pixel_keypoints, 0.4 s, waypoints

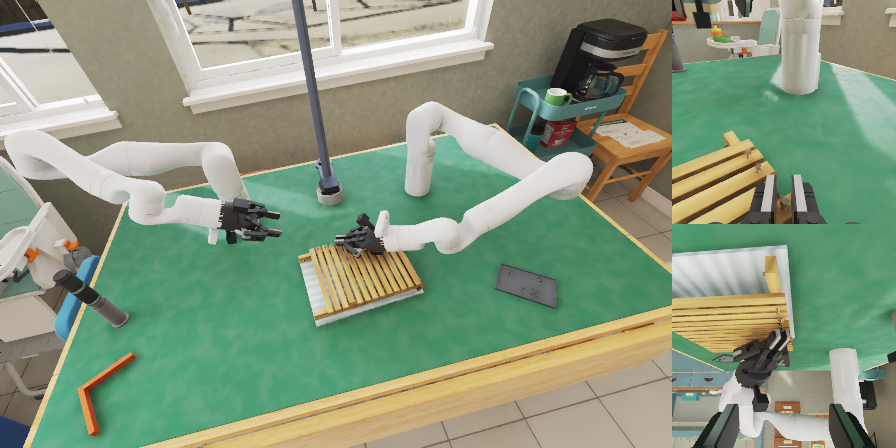R -175 -1 863, 89 16 42, -20 -70 69, 62. L 21 51 953, -87 6 49, 31 -71 63, 10. Camera 795, -10 -69 -72

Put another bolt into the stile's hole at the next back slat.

L542520497508516500504529494
